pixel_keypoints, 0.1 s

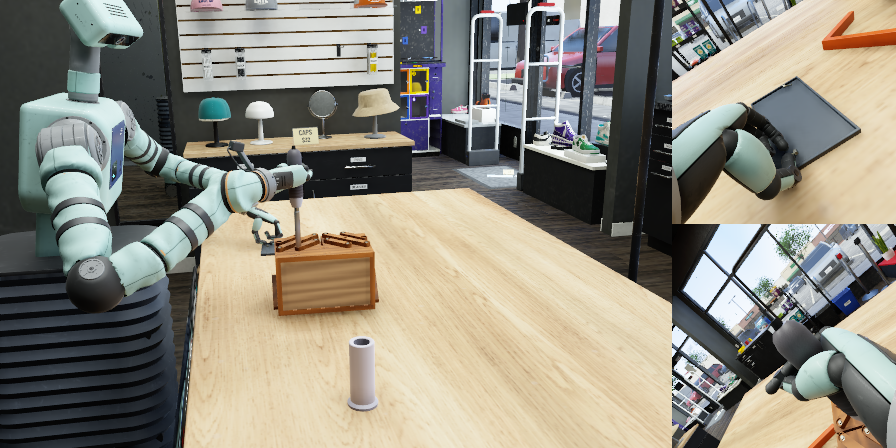R -78 -120 1345, 10 -30 95, 100 3 -9, 0, tips 11 47 97, 18 24 96, 5 35 64. L -188 61 1808, 5 100 -7, -100 5 -5, 0, tips 14 -30 91, 15 -49 92, 6 -37 63. Base. Camera 543, -3 -96 -27

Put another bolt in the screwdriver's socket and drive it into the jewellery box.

R452435501457414500466414500t507511494i501493495m500500497 L430467500t501500500i500500500m500500500 B500500500
